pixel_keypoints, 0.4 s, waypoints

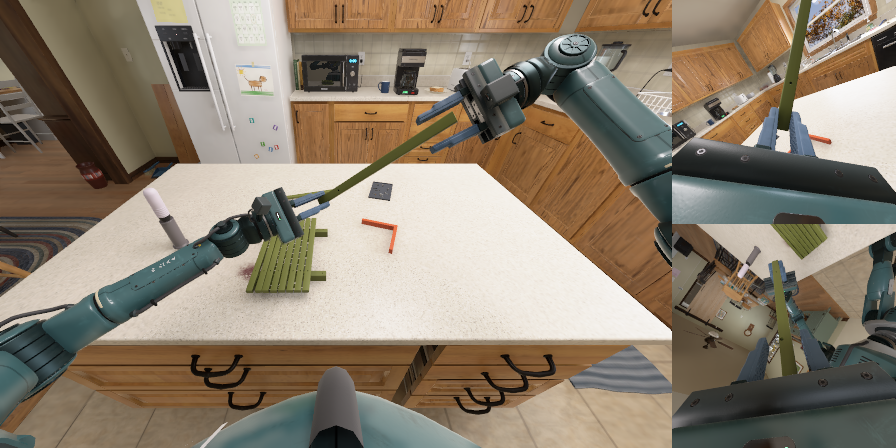R 161 -155 379, -89 43 15, 43 90 -3, 44. L -33 -54 515, 86 -40 33, 43 90 -4, 17. Base. Head 0 39. Camera 535, 0 -78 -63

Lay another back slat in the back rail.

R694288477611324490631378498 L436499486487475503481460504 B500500500
